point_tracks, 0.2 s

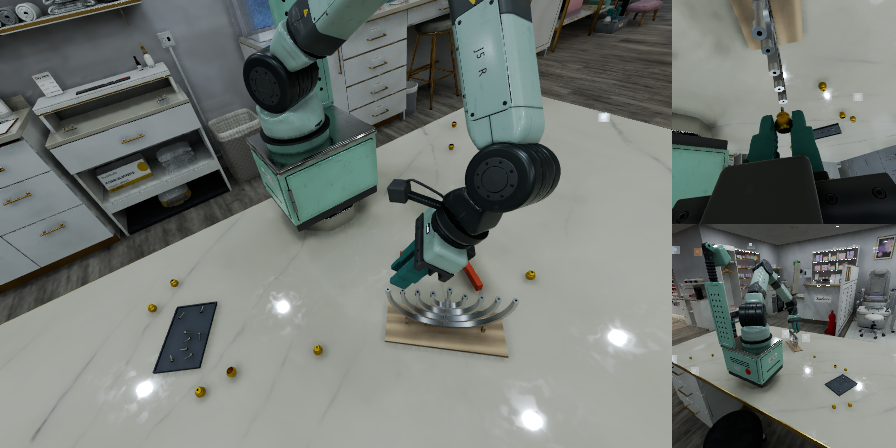R 105 80 489, -38 59 71, -21 70 -69, 17. Camera 1330, -15 -72 -68
0: (448.3, 229.6, 0.403)
1: (400.7, 263.2, 0.502)
2: (399.4, 281.9, 0.476)

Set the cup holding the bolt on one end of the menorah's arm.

0: (440.6, 230.2, 0.407)
1: (394.9, 264.1, 0.504)
2: (393.4, 281.3, 0.481)
